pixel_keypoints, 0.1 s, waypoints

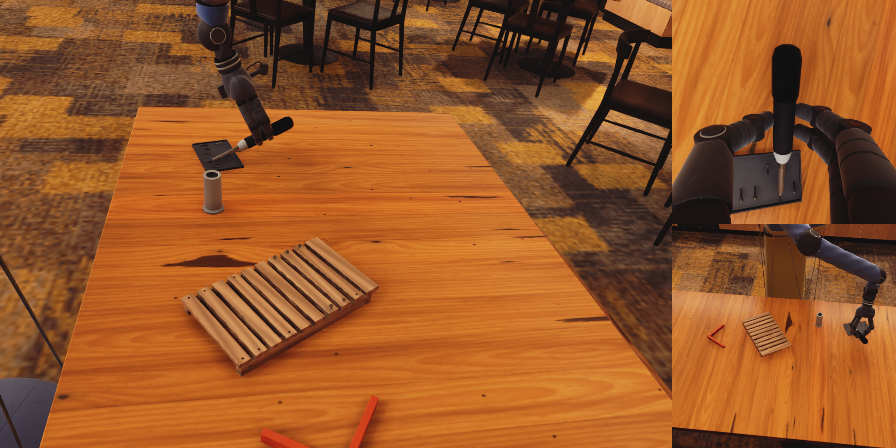R -193 -234 1380, 32 77 56, 37 44 -82, 23, tips 0 -23 176, 15 22 178, -15 23 177. Base. Camera 708, 10 -81 -58

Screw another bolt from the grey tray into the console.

R404300499422360495424365503t500522491i500481493m500484495 B500500500
